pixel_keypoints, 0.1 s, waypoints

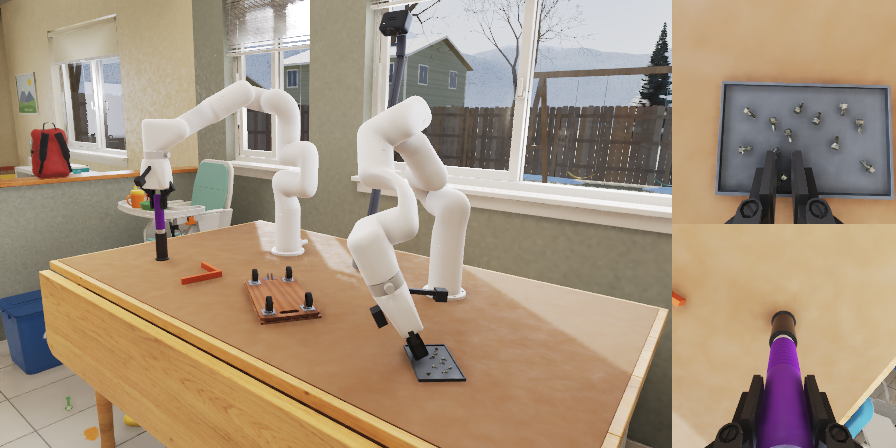R -621 -78 1660, -2 98 21, -97 -7 24, 32. L 172 261 1015, 43 87 23, 9 21 -97, 12. Camera 500, 2 -98 -21

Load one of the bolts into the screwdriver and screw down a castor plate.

R321414500325465502321465497 L556610500581684503577675497
